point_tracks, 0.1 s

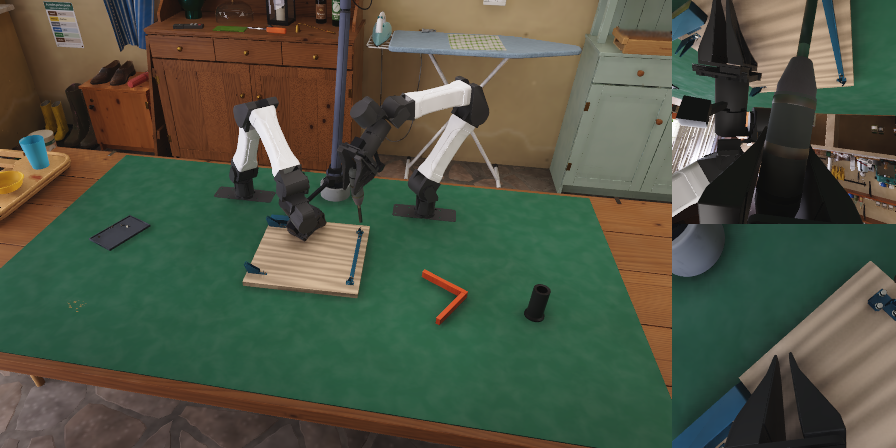R -42 -7 1539, 32 48 82, 76 38 -52, 12. L 41 -98 1402, -54 84 -10, 72 40 -57, 35. Camera 916, 0 -82 -58
0: (306.6, 200.1, 1.441)
1: (317.2, 218.6, 1.548)
2: (325.3, 222.6, 1.531)
10: (373.3, 151.7, 1.414)
11: (357.5, 191.1, 1.386)
12: (342.8, 184.0, 1.418)

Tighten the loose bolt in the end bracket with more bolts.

0: (306.6, 197.3, 1.437)
1: (317.2, 216.1, 1.543)
2: (325.3, 220.1, 1.526)
10: (372.3, 153.9, 1.412)
11: (356.0, 193.5, 1.390)
12: (343.9, 187.6, 1.416)
